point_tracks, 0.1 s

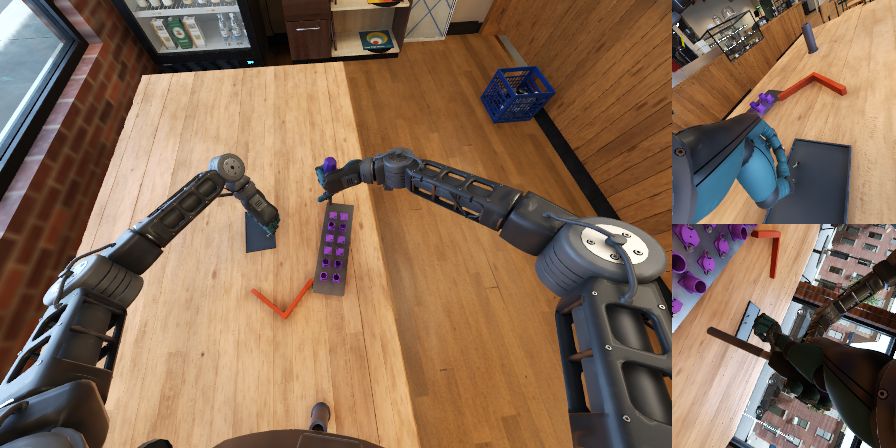R -51 -148 635, -67 -49 56, -70 67 -25, 0, tips 66 95 79, 21 30 72, 5 27 64, -12 29 62. L -222 14 742, -5 47 88, -80 -54 24, 0, tips 18 -38 102, 21 -50 103, 7 -43 72, -10 -40 63. Base. Head 7 66. Camera 712, 0 -41 -91
0: (346.9, 186.8, 0.567)
1: (319.3, 167.1, 0.637)
2: (314.1, 171.5, 0.632)
3: (0.066, 0.095, 0.079)
4: (0.021, 0.030, 0.072)
5: (0.005, 0.027, 0.064)
6: (-0.012, 0.029, 0.062)
10: (257.2, 207.6, 0.636)
11: (264.1, 225.5, 0.744)
12: (268.6, 228.9, 0.740)
13: (0.018, -0.038, 0.102)
14: (0.021, -0.050, 0.103)
15: (0.007, -0.043, 0.072)
16: (-0.010, -0.040, 0.063)
base: (0.000, 0.000, 0.000)
head: (0.122, 1.144)

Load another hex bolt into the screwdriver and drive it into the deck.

0: (346.9, 186.5, 0.566)
1: (319.3, 167.0, 0.637)
2: (314.1, 171.4, 0.632)
3: (0.064, 0.096, 0.079)
4: (0.021, 0.030, 0.067)
5: (0.005, 0.030, 0.060)
6: (-0.012, 0.032, 0.057)
10: (262.3, 210.0, 0.645)
11: (268.8, 227.3, 0.754)
12: (273.1, 231.8, 0.746)
13: (0.017, -0.034, 0.106)
14: (0.018, -0.060, 0.108)
15: (0.007, -0.043, 0.075)
16: (-0.010, -0.040, 0.067)
